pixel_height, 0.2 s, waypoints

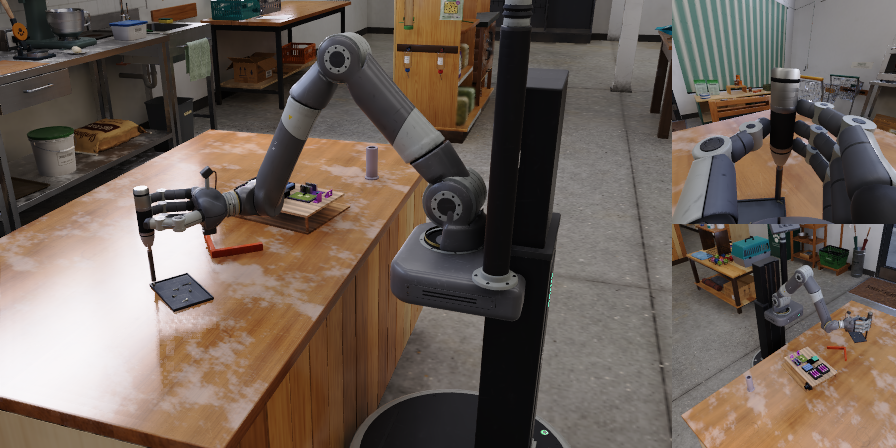R -426 581 1404, -87 -3 -49, -49 0 87, 27, tips 0 -28 176, 30 23 177, 0 22 177, -30 22 178. Base. Camera 751, -1 39 92, 100 2 0

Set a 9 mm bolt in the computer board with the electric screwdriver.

R150220165501500500485t500525490i500487496m500486495r500484494 B500500500
